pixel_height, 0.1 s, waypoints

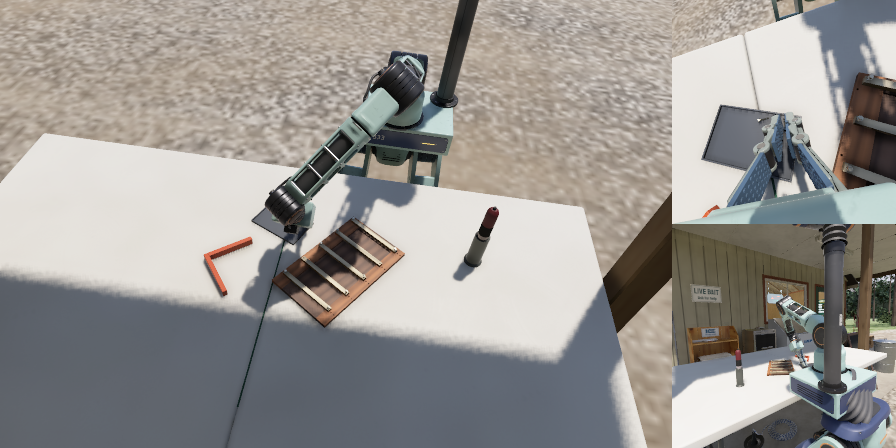R -41 1006 903, 12 80 58, 98 -1 -18, 7. Base. Camera 1035, 4 75 66, 100 -5 0

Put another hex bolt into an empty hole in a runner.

R302213055493495501500 B500500500
